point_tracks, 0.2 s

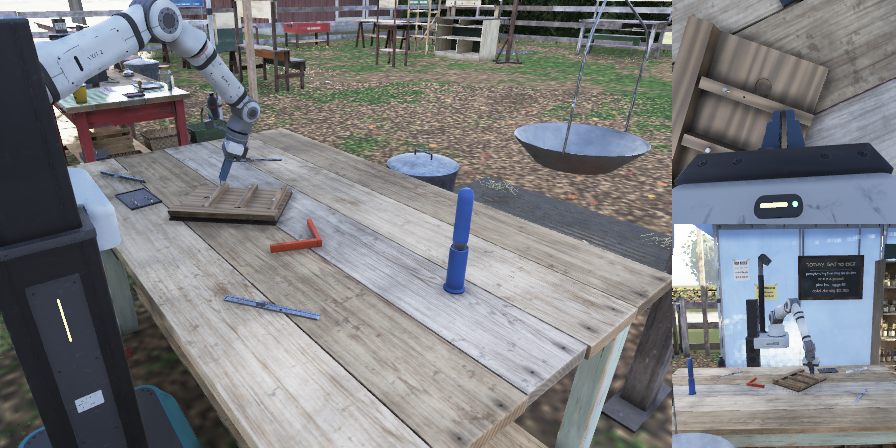R -355 -151 1475, -38 87 31, -30 -43 85, 6. Base. Camera 578, 0 -90 -44
0: (234.0, 139.7, 1.437)
1: (222.6, 176.5, 1.464)
2: (221.9, 173.7, 1.486)
base: (0.000, 0.000, 0.000)

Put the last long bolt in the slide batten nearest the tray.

0: (233.9, 141.4, 1.439)
1: (222.4, 177.8, 1.469)
2: (221.8, 175.5, 1.485)
